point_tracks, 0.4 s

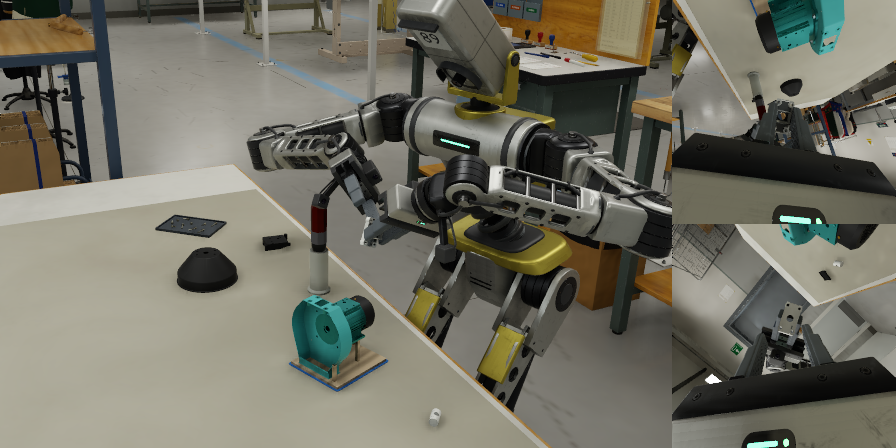R 53 -22 1292, 18 56 -81, 51 66 56, 49. L 69 18 1246, -58 39 72, -82 -24 -53, 19. Base. Camera 724, 1 -93 -38
0: (352.2, 174.4, 1.389)
1: (355.9, 196.3, 1.272)
2: (375.4, 223.2, 1.311)
10: (424.8, 204.4, 1.160)
11: (367.3, 231.1, 1.236)
12: (386.0, 236.6, 1.257)
base: (0.000, 0.000, 0.000)

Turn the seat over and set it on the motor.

0: (374.1, 197.2, 1.415)
1: (366.0, 196.5, 1.291)
2: (377.1, 235.7, 1.311)
10: (413.6, 198.5, 1.153)
11: (367.3, 232.3, 1.239)
12: (385.3, 235.8, 1.252)
